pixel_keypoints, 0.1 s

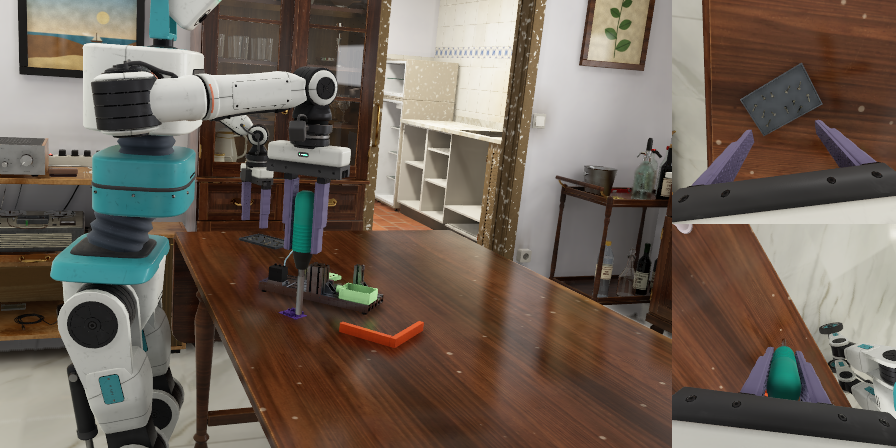R -55 33 1174, -7 97 21, -93 -14 33, 37. L -248 -12 2136, -7 98 21, 55 21 -81, 108. Base. Camera 1292, 7 -97 -21

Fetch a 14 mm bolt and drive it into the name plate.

R471421500472528505461525495 L421438500428500507412490493 B500500500
